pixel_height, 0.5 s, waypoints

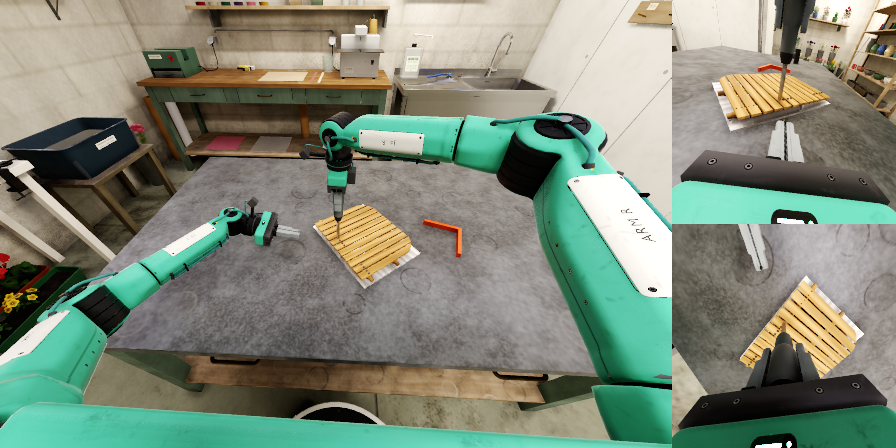R 8 411 521, 0 100 0, 12 0 99, 34. L -132 539 516, 98 21 -5, -5 2 -100, 2. Base. Camera 600, 0 69 72, 100 0 0

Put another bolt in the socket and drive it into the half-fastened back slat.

R338203183500500500490 L297233061498500498498
